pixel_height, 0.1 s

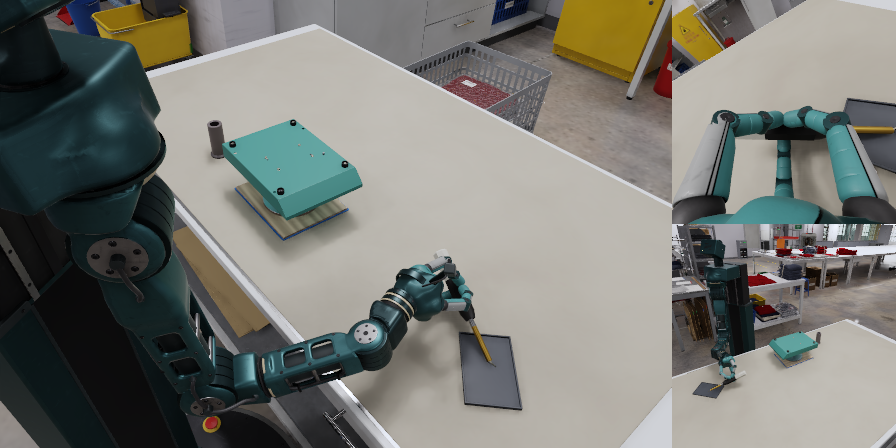R 241 737 645, 80 38 47, 5 74 -67, 16, tips 0 -9 144, 6 4 144, -29 17 153. Base. Camera 813, 0 67 74, 100 -1 0

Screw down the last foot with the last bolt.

R464291077500500500485t500505497i487493490m539478476 B500500500
